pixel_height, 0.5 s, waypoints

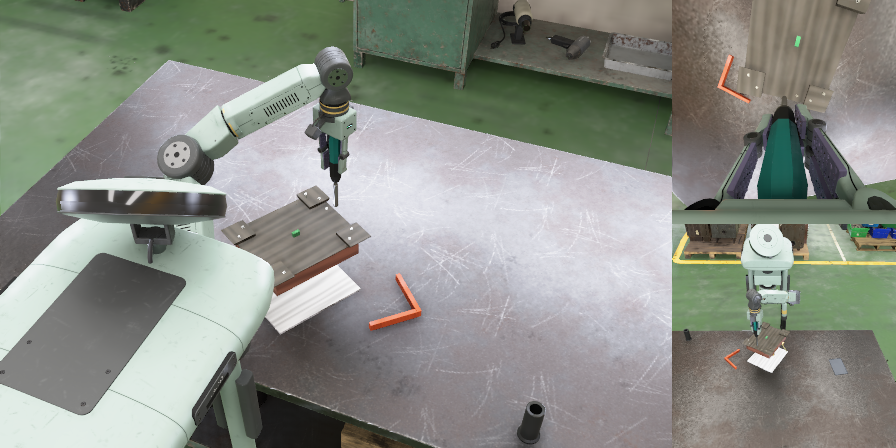R -15 1100 1362, 0 100 0, -76 0 65, 27. Base. Camera 1448, -1 69 73, 100 1 0

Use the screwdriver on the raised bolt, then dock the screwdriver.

R396216323500482499473 B500500500
